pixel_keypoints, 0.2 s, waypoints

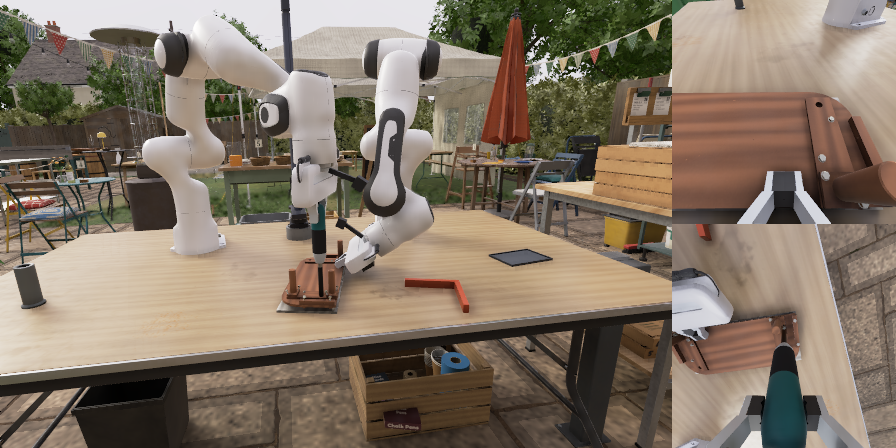R -39 -20 747, 3 97 25, -25 25 -94, 31. L 10 107 973, -83 51 22, 10 -25 96, 0. Camera 380, -3 -97 -25

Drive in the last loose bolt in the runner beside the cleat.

R478402502483484495477491507 L539527503503556507502562499
